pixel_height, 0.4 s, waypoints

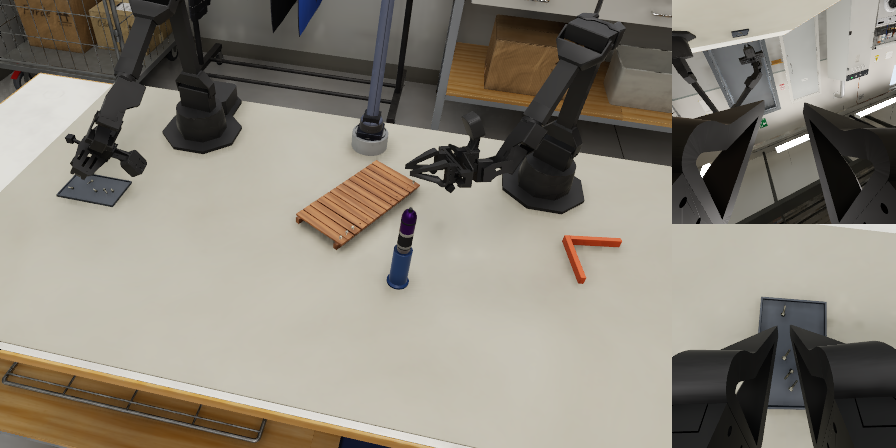R -569 820 1020, -56 81 15, 12 -10 99, 11. L 191 691 908, -99 -1 -13, 13 -26 -96, 36. Camera 887, 3 69 73, 100 -4 0

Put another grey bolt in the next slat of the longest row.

R073172061494518503501 L412167196500500500500
